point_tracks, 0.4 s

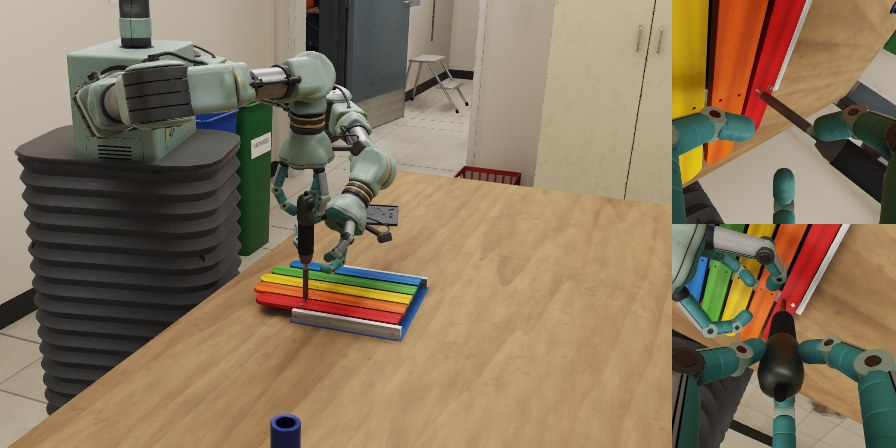R -54 -27 1379, -3 90 44, -40 39 -83, 28, tips 0 -24 144, 18 10 144, -18 11 143. L -36 71 1470, -48 77 -42, 55 -11 -82, 50, tips 0 33 134, 28 -16 133, -28 -16 133. Base. Camera 1421, 2 -94 -34
0: (305.9, 144.5, 1.326)
1: (310.5, 202.8, 1.399)
2: (298.9, 213.0, 1.359)
3: (0.000, -0.024, 0.144)
4: (0.018, 0.010, 0.144)
5: (-0.018, 0.011, 0.143)
10: (345.7, 212.1, 1.521)
11: (326.0, 259.1, 1.442)
12: (306.5, 261.6, 1.499)
13: (0.000, 0.033, 0.134)
14: (0.028, -0.016, 0.133)
15: (-0.028, -0.016, 0.133)
base: (0.000, 0.000, 0.000)

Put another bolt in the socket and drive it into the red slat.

0: (306.0, 141.2, 1.353)
1: (309.0, 202.2, 1.413)
2: (301.2, 208.1, 1.385)
3: (-0.001, -0.010, 0.137)
4: (0.003, 0.001, 0.135)
5: (-0.002, -0.001, 0.134)
10: (345.6, 212.0, 1.521)
11: (326.0, 259.0, 1.442)
12: (306.4, 261.6, 1.499)
14: (0.028, -0.017, 0.134)
15: (-0.029, -0.017, 0.134)
